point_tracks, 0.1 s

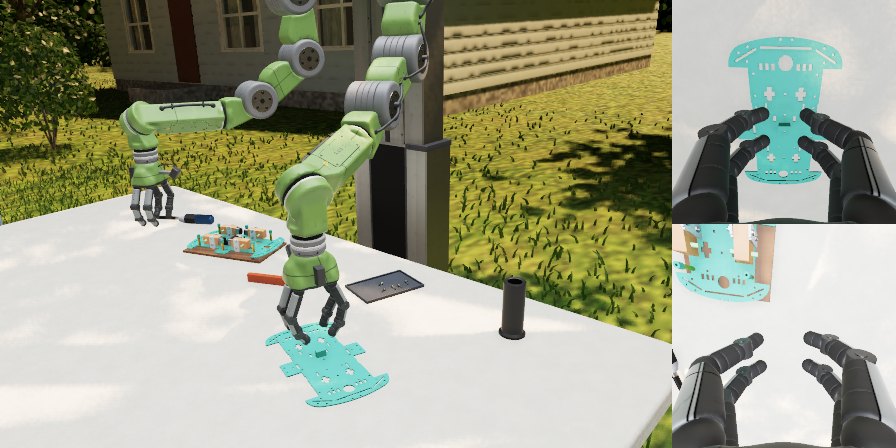R -470 -17 1460, 5 94 33, -27 33 -90, 44, tips 18 -30 146, 18 30 146, -18 29 147, -18 -29 146. L -38 185 991, 6 94 34, 90 -19 39, 33, tips 18 25 146, 18 -25 147, -18 -25 147, -18 25 146. Base. Camera 550, -5 -94 -33
0: (147.6, 171.6, 1.420)
1: (161.6, 212.5, 1.488)
2: (147.9, 220.3, 1.431)
3: (0.018, -0.030, 0.146)
4: (0.018, 0.030, 0.146)
5: (-0.018, 0.029, 0.147)
6: (-0.018, -0.029, 0.146)
10: (308.9, 265.4, 0.950)
11: (327.4, 323.4, 1.001)
12: (299.8, 331.3, 0.980)
13: (0.018, 0.025, 0.146)
14: (0.018, -0.025, 0.147)
15: (-0.018, -0.025, 0.147)
16: (-0.018, 0.025, 0.146)
base: (0.000, 0.000, 0.000)

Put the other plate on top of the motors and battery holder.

3: (0.018, -0.029, 0.146)
5: (-0.018, 0.030, 0.147)
10: (309.6, 272.8, 0.955)
11: (327.9, 330.2, 1.006)
12: (300.3, 338.2, 0.985)
13: (0.018, 0.025, 0.147)
